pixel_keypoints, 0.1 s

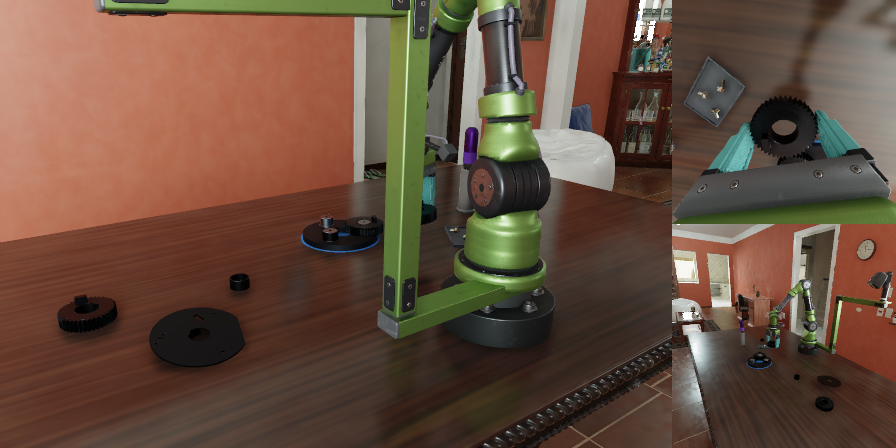R 159 -24 1077, 10 94 34, -64 32 -70, 83. Camera 1175, 0 -94 -33

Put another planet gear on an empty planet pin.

R548392507561467510545490505
